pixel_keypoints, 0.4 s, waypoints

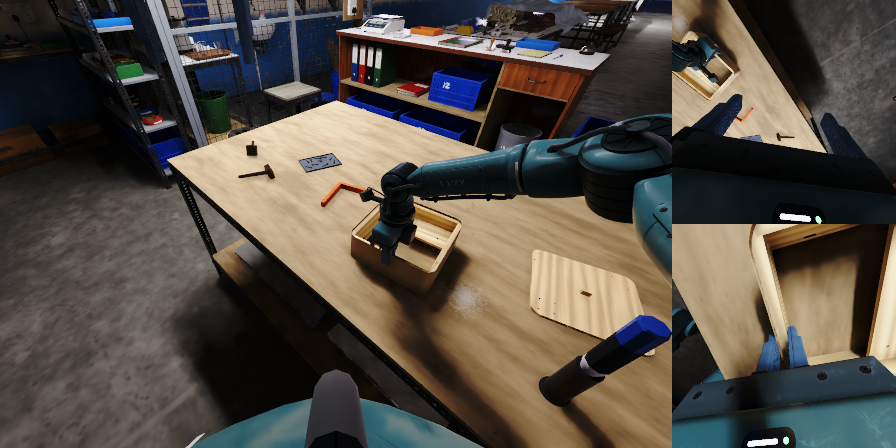R 123 77 656, 0 74 67, 59 -54 60, 12. L -175 -223 362, 0 74 67, -100 0 0, 110. Base. Head 0 42. Camera 560, 0 -74 -67

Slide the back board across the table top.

R535501468528563477533554467 L327094499 B500500500
